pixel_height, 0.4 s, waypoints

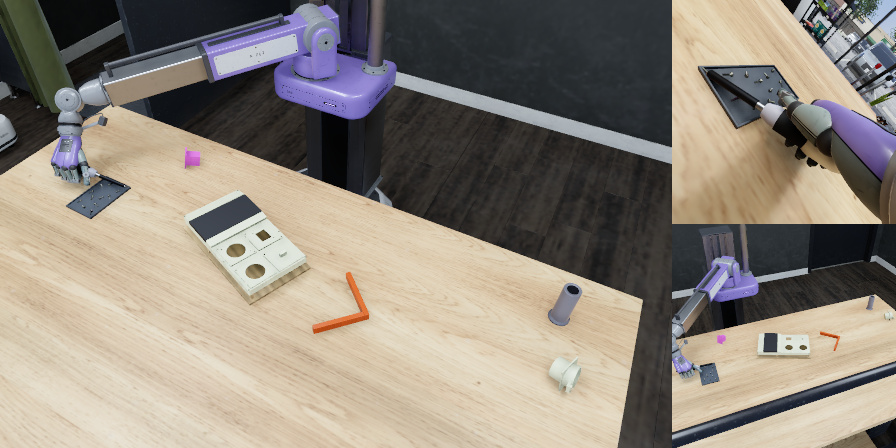R -730 1025 1190, 2 100 0, -10 0 -99, 0, tips 63 97 78, 21 44 86, 5 35 81, -11 34 77, -28 38 73. Base. Camera 1021, 1 71 71, 100 -1 0

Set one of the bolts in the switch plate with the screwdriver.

R082180000500499502500t502497502i500498496m500499495r500499495l500500500 B500500500
